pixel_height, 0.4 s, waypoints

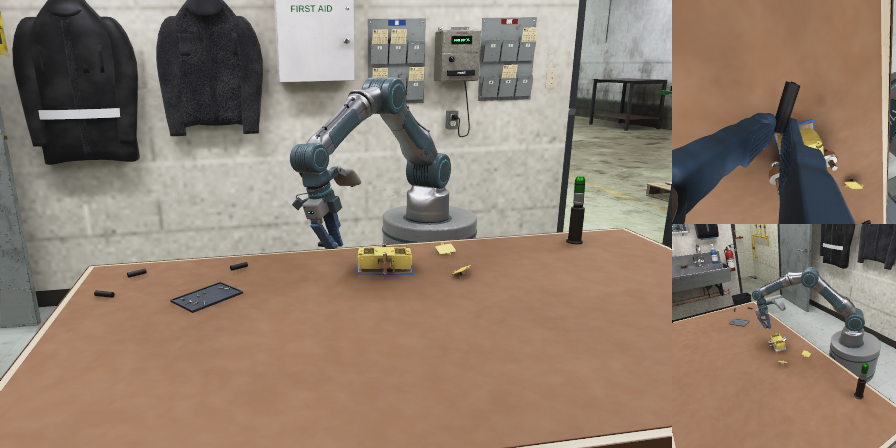R -10 465 1403, 25 96 15, 52 -26 82, 11. Base. Camera 550, -1 28 96, 100 2 0

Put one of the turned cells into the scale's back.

R355238096480564479495 B500500500
